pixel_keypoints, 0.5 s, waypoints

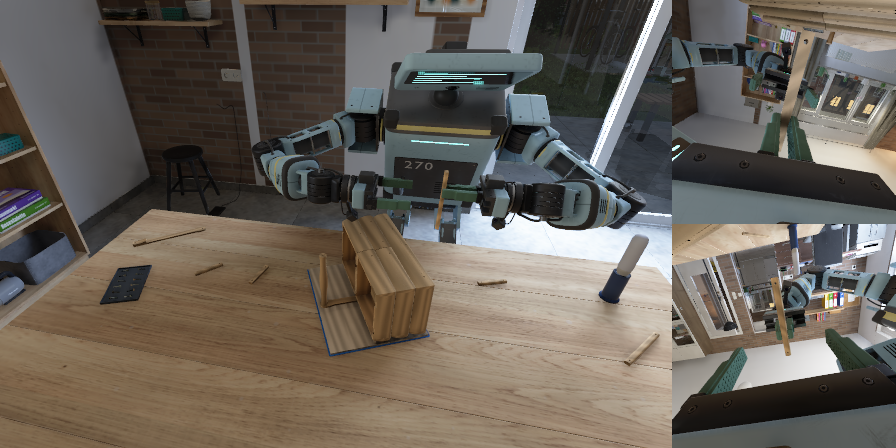R 166 -71 856, 98 10 -19, 22 -48 85, 110. L 254 -74 829, -98 -11 18, -21 53 -82, 12. Base. Camera 1468, 0 -84 -54

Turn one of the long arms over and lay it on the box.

R528453497577481501578442497 L665458500610454504609447497
